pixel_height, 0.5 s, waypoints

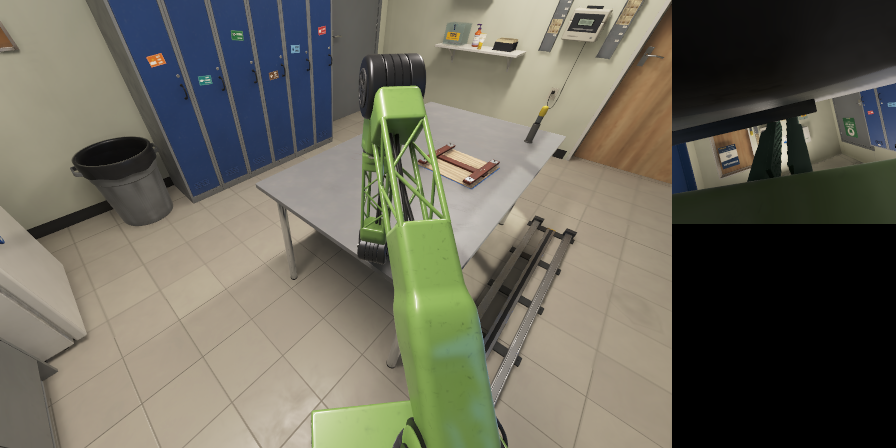R 208 737 782, 36 44 82, -91 0 41, 9. Base. Head -5 42. Camera 748, 0 67 74, 100 0 0

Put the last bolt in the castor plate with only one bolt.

R387229013500500500495 E501500
